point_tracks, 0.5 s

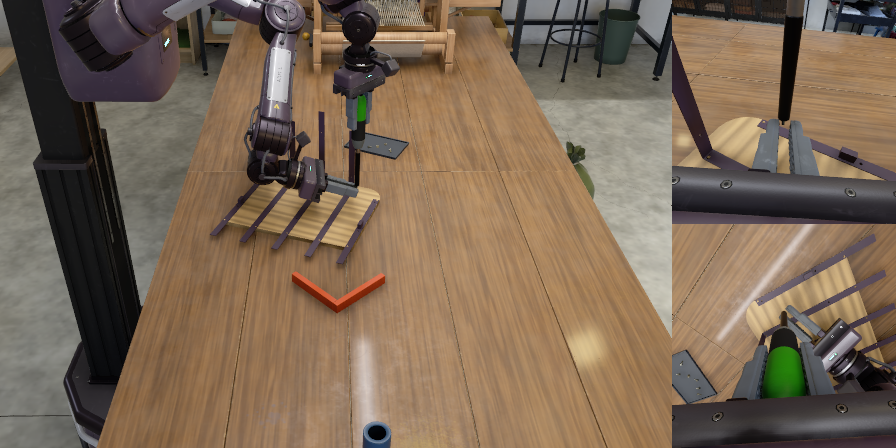R 48 -219 1487, -1 82 57, -69 41 -60, 30. L 36 -77 1582, 94 24 24, 6 57 -82, 9. Base. Camera 1655, 0 -82 -57
0: (359.1, 65.7, 1.419)
1: (365.4, 115.8, 1.502)
2: (349.6, 123.4, 1.472)
10: (300.2, 175.1, 1.553)
11: (351.5, 192.3, 1.570)
12: (350.5, 185.3, 1.594)
base: (0.000, 0.000, 0.000)

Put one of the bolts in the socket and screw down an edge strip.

0: (366.2, 63.9, 1.427)
1: (367.5, 116.1, 1.501)
2: (361.2, 119.1, 1.489)
10: (304.8, 174.8, 1.554)
11: (352.4, 197.5, 1.584)
12: (351.6, 192.6, 1.601)
